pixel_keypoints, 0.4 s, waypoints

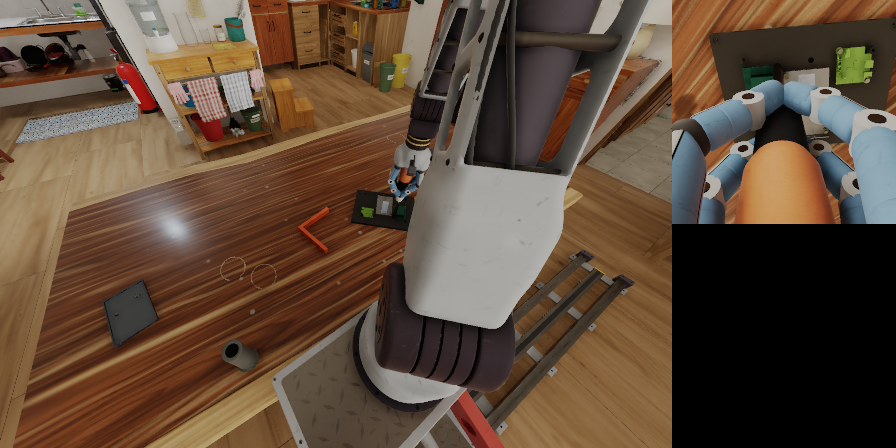R 199 -108 684, -4 63 77, -97 -21 13, 0, tips 20 -6 145, 18 6 146, -18 4 145, -18 -9 146. Base. Head -34 50. Camera 1356, 0 -64 -77

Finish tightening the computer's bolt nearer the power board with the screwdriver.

R575397505568449503558446505t499509496i500485492m500486493r500517492
